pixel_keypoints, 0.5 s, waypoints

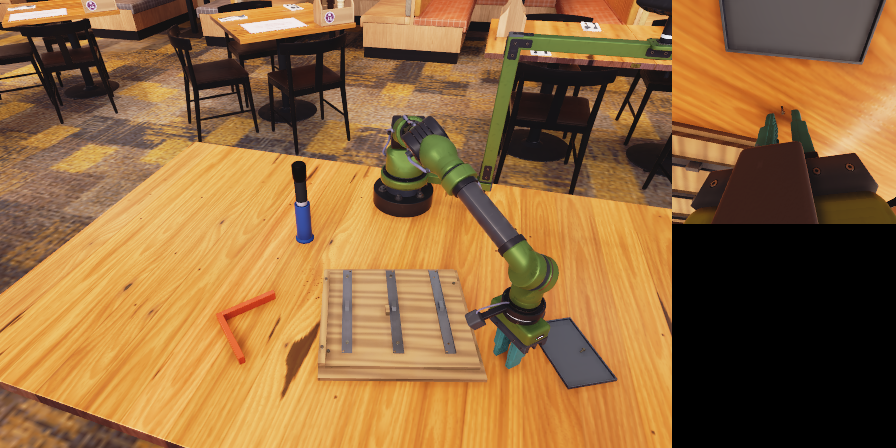R 324 247 828, 6 79 62, 42 54 -73, 22. Camera 720, -2 -80 -60

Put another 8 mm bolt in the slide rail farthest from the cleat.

R677635499660681502676706502
